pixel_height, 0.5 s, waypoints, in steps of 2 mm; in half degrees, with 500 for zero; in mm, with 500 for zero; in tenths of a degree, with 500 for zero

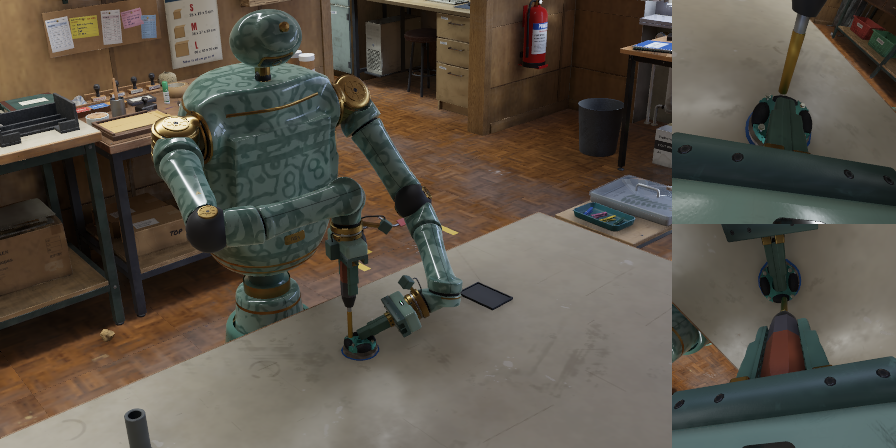R -10 862 1574, 0 100 0, 39 0 -92, 31. L 17 992 1586, -90 33 -27, -28 1 96, 0. Base. Camera 1797, -2 41 91, 100 4 0

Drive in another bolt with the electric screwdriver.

R350289466500500500490 L362333401500500499501 B500500500
